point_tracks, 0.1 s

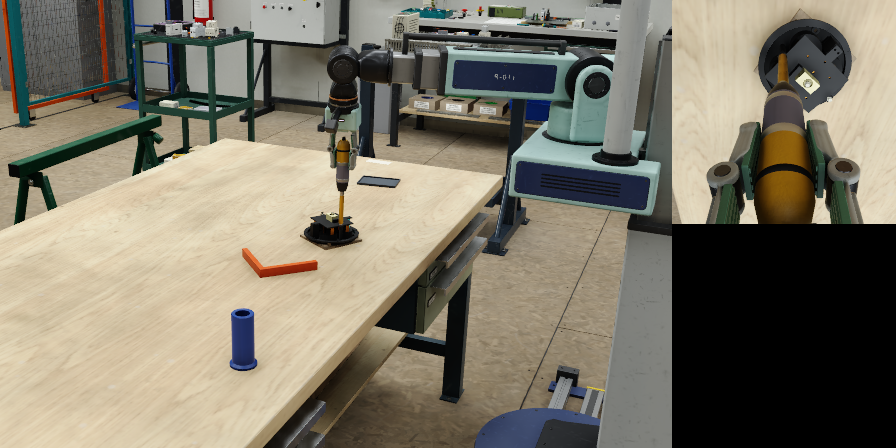R 17 -143 1959, 0 89 46, -97 -11 22, 30. Base. Camera 1488, 2 -94 -34
0: (342.4, 110.8, 1.903)
1: (353.0, 161.6, 1.953)
2: (331.7, 159.4, 1.964)
base: (0.000, 0.000, 0.000)

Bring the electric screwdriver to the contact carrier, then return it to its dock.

0: (342.4, 112.8, 1.904)
1: (346.9, 162.4, 1.960)
2: (338.4, 161.6, 1.964)
